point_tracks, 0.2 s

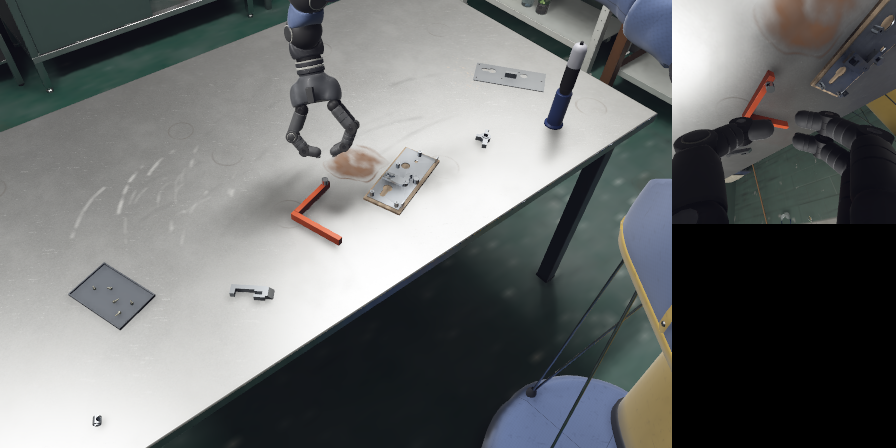R -20 -152 1301, 18 94 30, 97 -11 -23, 23, tips 0 -23 159, 15 22 160, -15 21 160. Base. Camera 997, 0 -65 -76
0: (315.6, 99.4, 1.265)
1: (316.8, 155.2, 1.306)
2: (335.4, 152.5, 1.296)
3: (0.000, -0.023, 0.159)
4: (0.015, 0.022, 0.160)
5: (-0.015, 0.021, 0.160)
base: (0.000, 0.000, 0.000)

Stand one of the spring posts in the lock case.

0: (315.1, 101.4, 1.254)
1: (316.8, 156.7, 1.302)
2: (335.6, 152.4, 1.303)
3: (0.000, -0.024, 0.159)
4: (0.015, 0.021, 0.160)
